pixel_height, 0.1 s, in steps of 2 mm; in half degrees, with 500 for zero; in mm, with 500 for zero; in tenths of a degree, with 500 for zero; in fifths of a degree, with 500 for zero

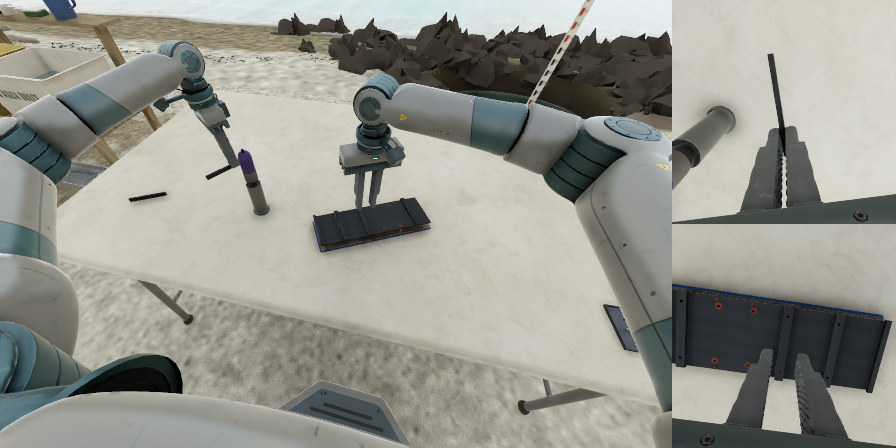R 76 471 463, 1 100 -1, -97 1 -25, 25. L -296 457 613, 13 99 -4, -59 11 80, 5. Base. Head 14 50. Camera 1325, 0 77 64, 100 0 0

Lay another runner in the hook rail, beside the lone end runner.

R364202427 L253153442505536489495 B500500500 E499500
